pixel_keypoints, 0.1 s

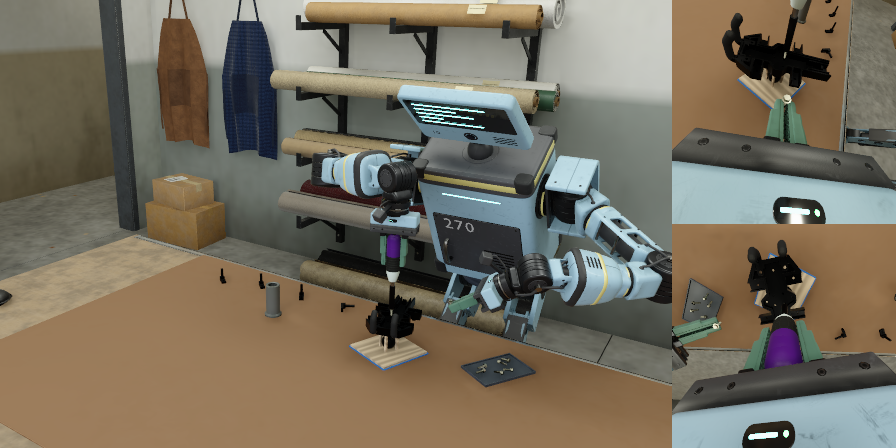R 139 88 1603, -2 96 29, -95 -11 29, 35. L 286 198 1584, -78 41 48, 39 -29 88, 4. Base. Camera 822, 2 -95 -31

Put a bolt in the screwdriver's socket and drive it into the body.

R558473497560545500552543494 L662594500618619498616623502 B500500500
